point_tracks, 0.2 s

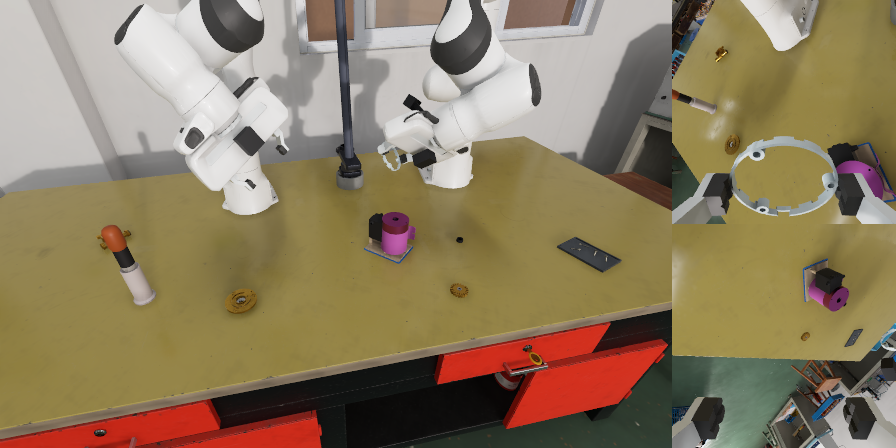R -133 -110 617, 56 61 57, 62 -76 21, 80. L 131 -155 726, -73 29 62, 67 10 74, 68. Camera 563, -4 -83 -56
0: (215.6, 113.9, 0.549)
1: (246.3, 184.1, 0.607)
2: (281.4, 145.7, 0.627)
10: (444.6, 127.7, 0.652)
11: (404.0, 158.0, 0.758)
12: (382.8, 147.6, 0.694)

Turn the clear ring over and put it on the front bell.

0: (207.7, 112.6, 0.541)
1: (222.4, 187.8, 0.594)
2: (265.6, 157.8, 0.629)
10: (437.3, 126.9, 0.648)
11: (405.9, 162.9, 0.757)
12: (381.5, 153.3, 0.712)
